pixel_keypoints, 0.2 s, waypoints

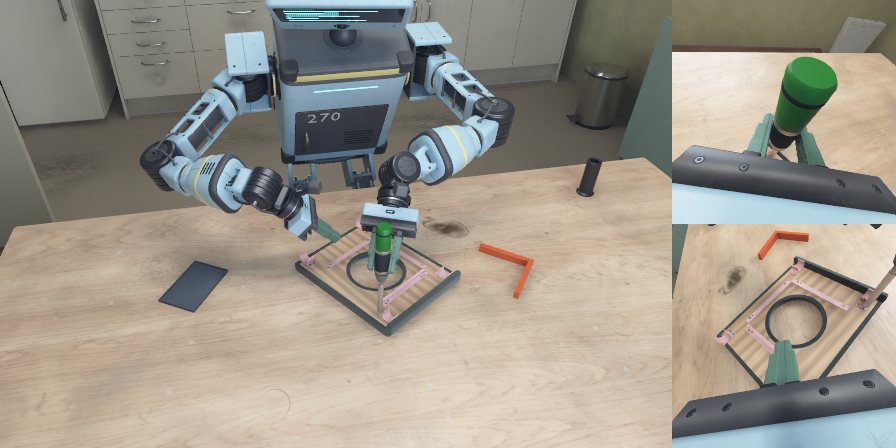R -4 28 1232, 73 50 46, 9 60 -80, 0. L 90 83 1060, -21 93 -32, -97 -14 21, 31. Base. Camera 876, -1 -80 -60

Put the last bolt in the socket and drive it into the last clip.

R458477500 L556478499540560496550563502 B500500500
